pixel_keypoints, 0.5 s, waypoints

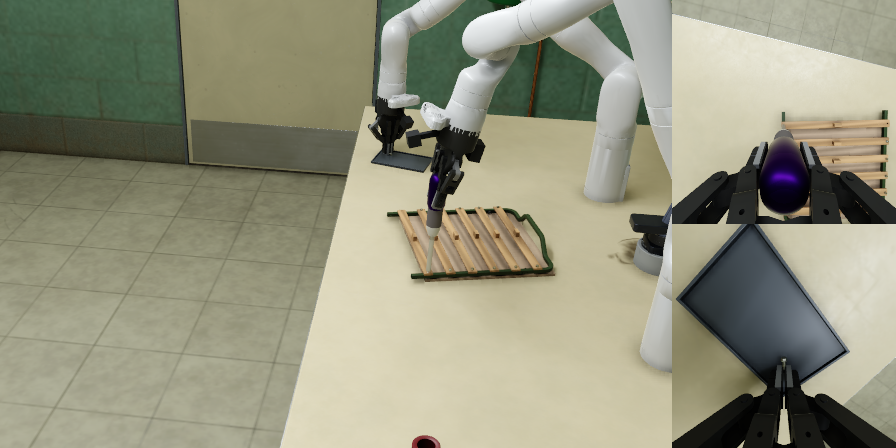R 143 -214 2176, -3 87 49, -88 21 -43, 2. L 197 -61 1537, -25 85 46, -11 -49 86, 36. Camera 884, 3 -88 -48

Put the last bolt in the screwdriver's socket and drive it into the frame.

R554323501553383500549384501 L620371501599452491601459511
